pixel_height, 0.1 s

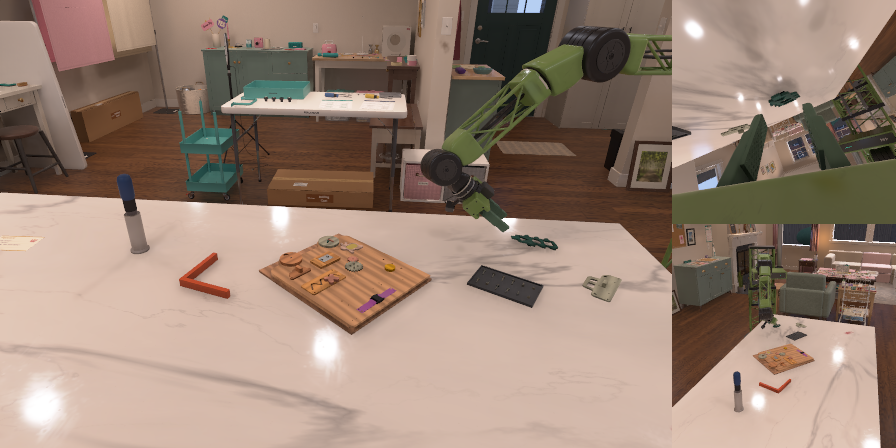R 457 531 1051, 77 63 -6, 21 -17 96, 47. Base. Camera 593, 0 45 89, 100 0 0

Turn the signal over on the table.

R508227049484488492500 B500500500
